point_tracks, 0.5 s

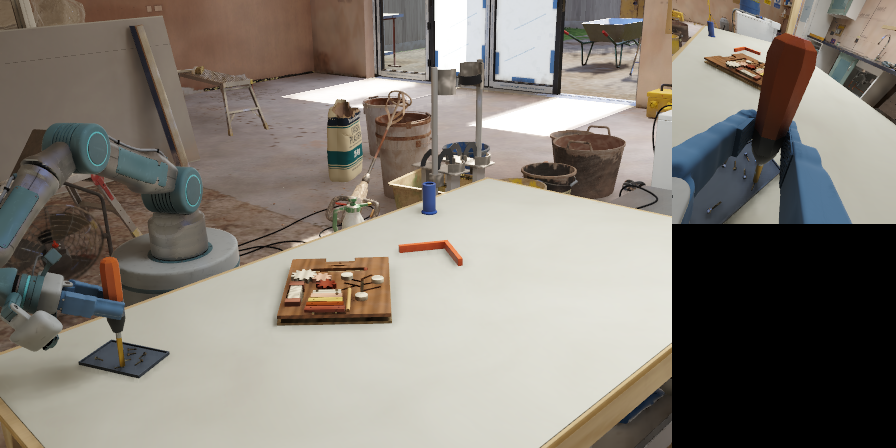R -405 157 1339, 91 22 34, 27 31 -91, 33. Base. Camera 713, -5 -94 -34
0: (47.4, 295.7, 1.298)
1: (115.7, 302.1, 1.363)
2: (115.4, 314.2, 1.315)
base: (0.000, 0.000, 0.000)

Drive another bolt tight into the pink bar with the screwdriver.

0: (40.3, 285.7, 1.341)
1: (107.1, 299.9, 1.375)
2: (101.1, 309.2, 1.338)
